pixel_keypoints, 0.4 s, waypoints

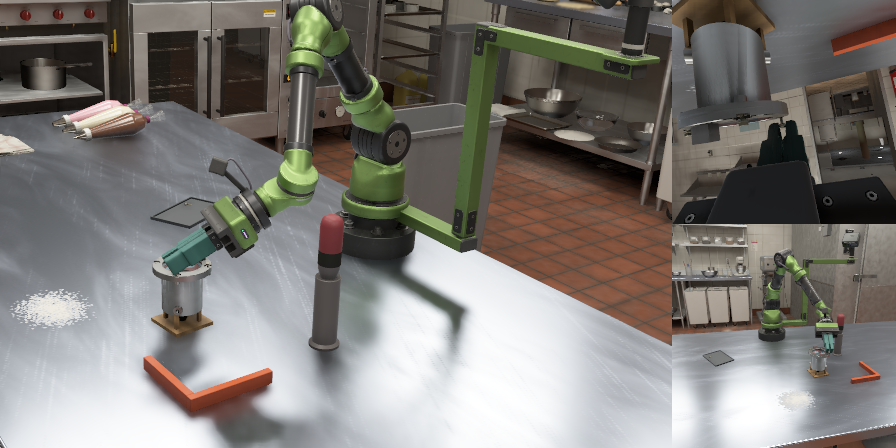R -241 56 1294, -82 55 -15, 39 36 -85, 6. Camera 657, 6 -93 -36

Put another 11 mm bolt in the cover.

R412502507339551500342558504
